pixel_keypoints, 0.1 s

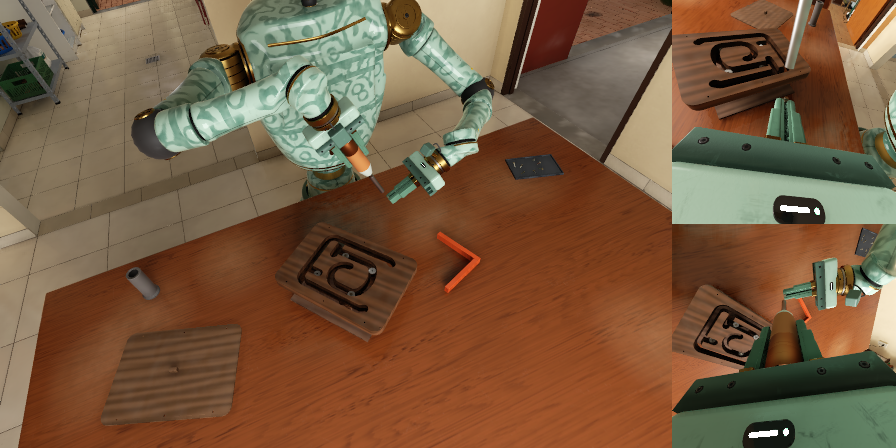R 41 -149 789, 49 45 75, 79 -59 -17, 34. L 147 -70 939, -76 61 22, -36 -68 64, 2. Base. Camera 840, -11 -65 -75

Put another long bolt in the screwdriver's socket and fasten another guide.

R490340501509405500526386502 L593413500553453503559463497
